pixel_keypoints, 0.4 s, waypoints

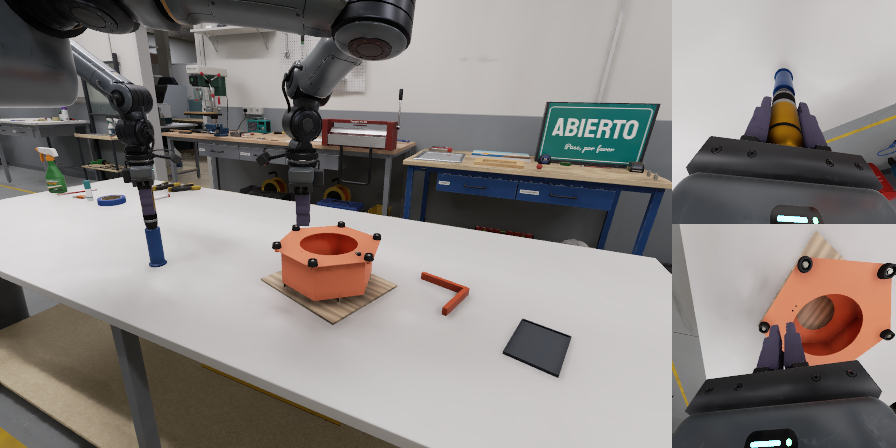R -74 -11 778, -2 94 33, 0 -33 94, 9. L -523 -44 961, -1 94 33, 42 31 -86, 35. Base. Camera 1221, 2 -94 -33

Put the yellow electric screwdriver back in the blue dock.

R466413500466495496467487504 L306412500312481489314470510 B500500500
